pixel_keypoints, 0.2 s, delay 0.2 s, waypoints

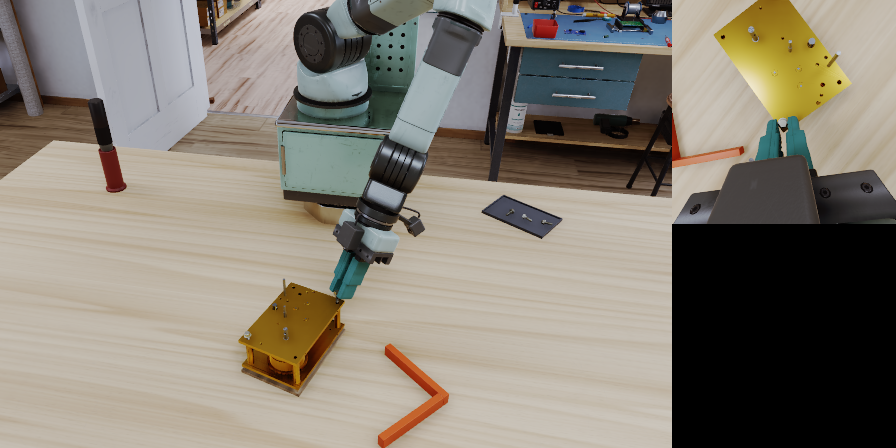R 11 105 952, -37 88 29, -59 -47 66, 11. Camera 719, 0 -83 -56

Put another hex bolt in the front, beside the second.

R535501501510603505503592498
